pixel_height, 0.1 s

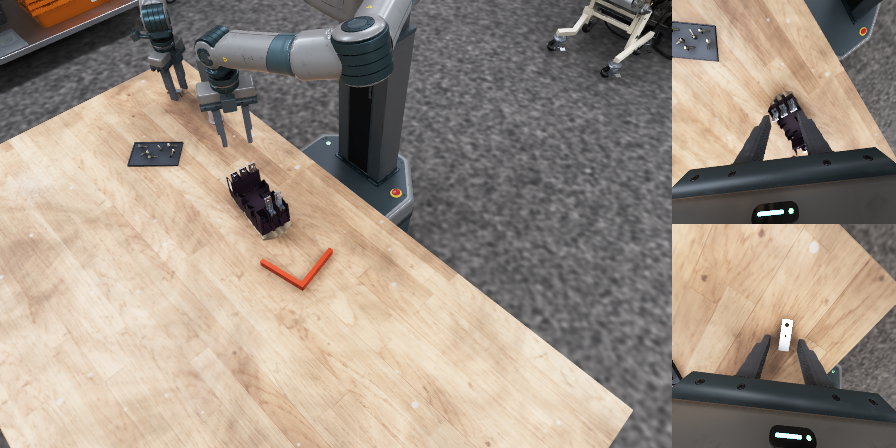R -518 1067 1319, 0 100 0, 32 0 95, 50. L -247 877 902, 0 100 0, 97 0 24, 50. Base. Camera 1083, 0 81 59, 100 0 0

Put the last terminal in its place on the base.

R178090016500500500460 L236138206 B500500500
